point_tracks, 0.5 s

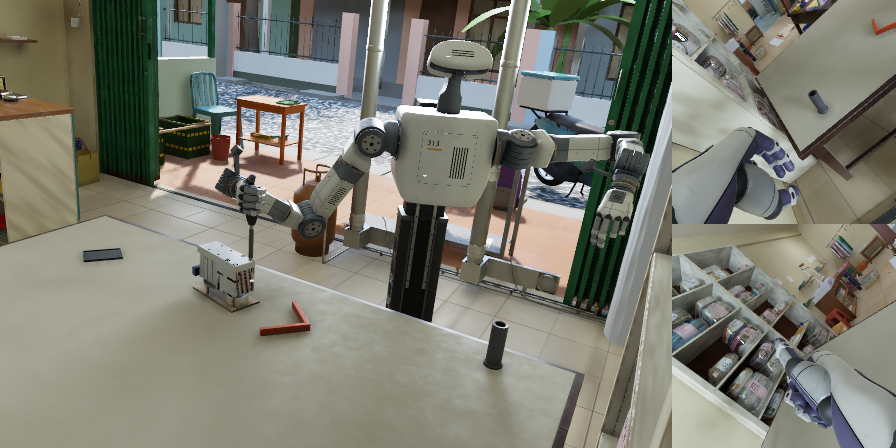R -160 -73 1508, 92 18 -34, -37 22 -90, 0, tips 64 95 79, 22 35 68, 5 30 63, -11 33 68, -28 42 75. L 688 44 1520, -8 94 34, 56 -24 79, 16, tips 15 -31 124, 23 -62 125, 6 -62 125, -10 -40 66, -21 -39 60. Base. Camera 778, 9 -94 -34
0: (233.1, 187.3, 1.549)
1: (275.1, 194.1, 1.517)
2: (271.4, 195.4, 1.499)
3: (0.064, 0.095, 0.079)
4: (0.022, 0.035, 0.068)
5: (0.005, 0.030, 0.063)
6: (-0.011, 0.033, 0.068)
7: (-0.028, 0.042, 0.075)
10: (609.9, 196.0, 1.480)
11: (600.1, 238.1, 1.534)
12: (597.3, 241.7, 1.506)
13: (0.015, -0.031, 0.124)
14: (0.023, -0.062, 0.125)
15: (0.006, -0.062, 0.125)
16: (-0.010, -0.040, 0.066)
17: (-0.021, -0.039, 0.060)
base: (0.000, 0.000, 0.000)

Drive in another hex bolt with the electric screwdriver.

0: (233.5, 190.1, 1.552)
1: (275.3, 197.1, 1.520)
2: (271.7, 198.5, 1.502)
3: (0.063, 0.096, 0.079)
4: (0.022, 0.036, 0.063)
5: (0.005, 0.034, 0.058)
6: (-0.012, 0.034, 0.065)
7: (-0.028, 0.042, 0.073)
10: (609.8, 196.1, 1.480)
11: (600.0, 238.2, 1.535)
12: (597.2, 241.8, 1.506)
13: (0.015, -0.030, 0.124)
